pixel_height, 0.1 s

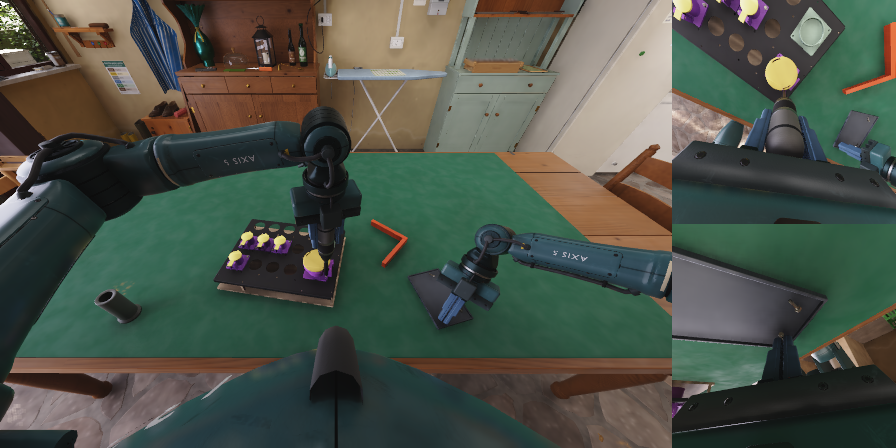R 257 521 227, -34 86 -39, 75 0 -66, 2. L -20 332 300, -3 100 4, 96 1 27, 35. Base. Head 0 44. Camera 541, 0 70 72, 100 0 0

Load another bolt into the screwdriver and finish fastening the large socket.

R444314020500508500498 L325237210500500500490 B500500500
